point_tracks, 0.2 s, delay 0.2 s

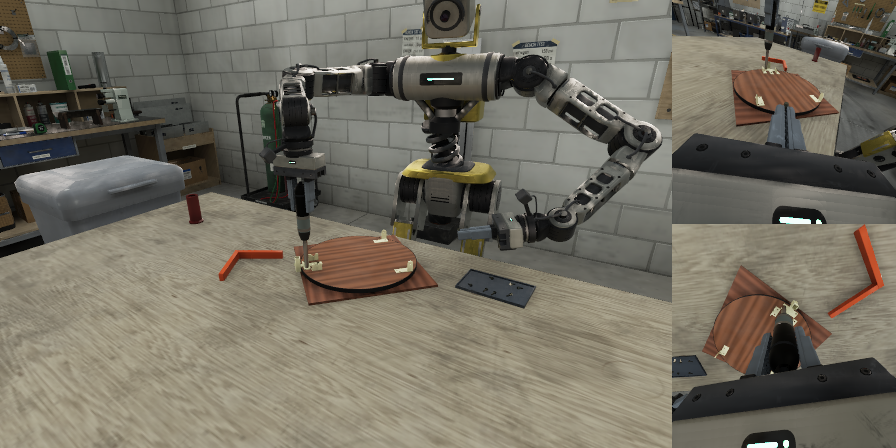R -77 -42 918, 4 93 37, -87 -15 47, 31. L 300 24 944, -96 11 26, 20 -34 92, 2. Base. Camera 481, -4 -93 -37
0: (297.3, 152.9, 0.874)
1: (310.6, 206.2, 0.906)
2: (292.3, 203.4, 0.930)
10: (516.7, 227.9, 0.913)
11: (461.7, 231.7, 0.954)
12: (462.5, 235.0, 0.934)
base: (0.000, 0.000, 0.000)

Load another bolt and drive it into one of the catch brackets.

0: (297.5, 155.2, 0.876)
1: (308.5, 208.0, 0.911)
2: (293.8, 205.6, 0.930)
10: (506.6, 227.4, 0.918)
11: (452.2, 230.6, 0.957)
12: (452.8, 233.8, 0.938)
